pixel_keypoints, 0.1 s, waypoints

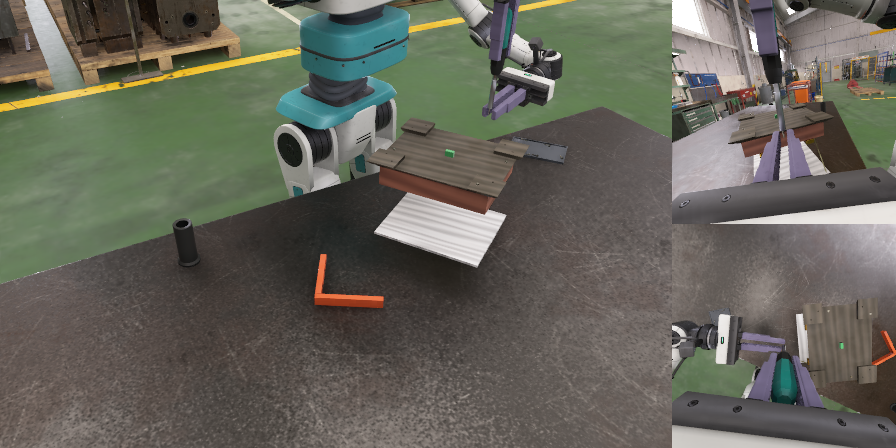R 347 -365 1250, 2 82 58, -69 43 -58, 27. L 354 -255 1341, -69 53 -50, -72 -41 56, 13. Base. Camera 802, 0 -81 -59

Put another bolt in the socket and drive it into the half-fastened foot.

R672147493665232488661236500 L683297506650326507662333507 B500500500
